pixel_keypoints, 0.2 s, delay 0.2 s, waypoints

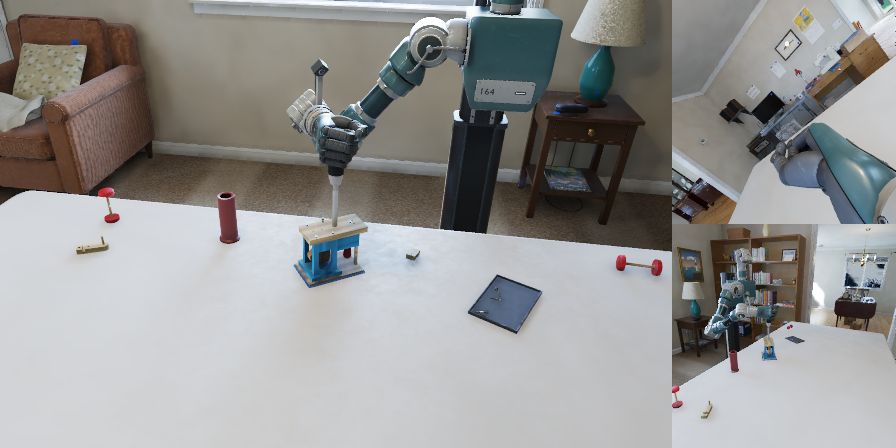R 62 -142 954, 86 34 -37, -49 38 -78, 0, tips 35 65 102, 20 41 65, 5 40 66, -9 33 65, -22 30 63. Base. Camera 662, 1 -86 -51

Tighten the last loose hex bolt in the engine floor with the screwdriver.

R463356517522365510515371506t499502500i500505490m500505487r499507484l499511485 B500500500
